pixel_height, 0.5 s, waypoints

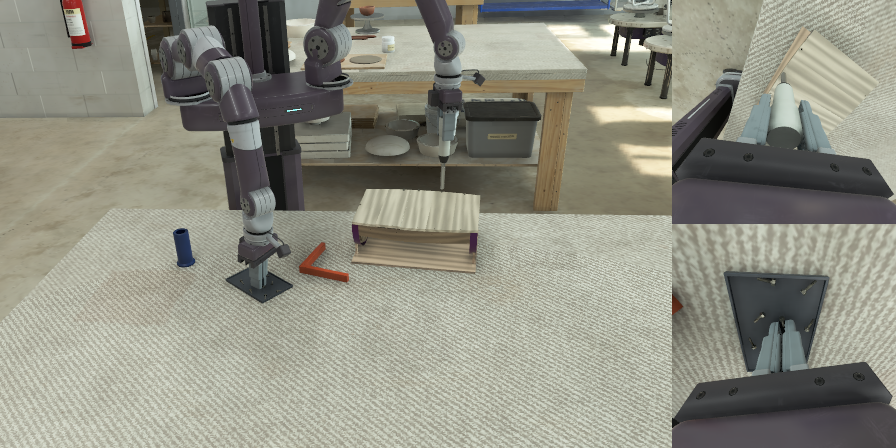R -226 823 1285, -10 99 6, -53 0 -85, 6. L 259 558 1546, -1 100 0, 14 0 -99, 34. Base. Camera 841, -2 46 89, 100 4 0

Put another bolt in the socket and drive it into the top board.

R257280019500500500498 L444133281500498500490 B500500500
